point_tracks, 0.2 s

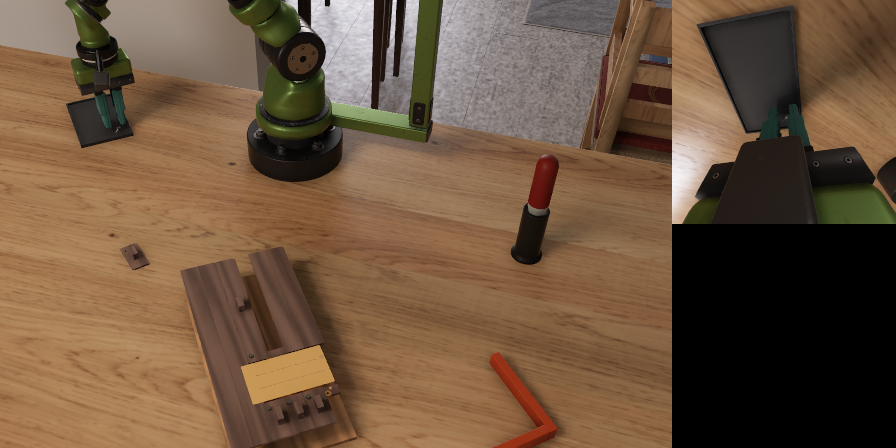R -412 -198 1436, 0 74 68, 89 -30 33, 16. Camera 856, 1 -74 -68
0: (99.2, 59.1, 1.355)
1: (102.8, 118.6, 1.430)
2: (121.9, 113.6, 1.442)

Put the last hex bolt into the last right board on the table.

0: (99.7, 61.6, 1.358)
1: (103.3, 120.7, 1.433)
2: (122.5, 115.9, 1.445)
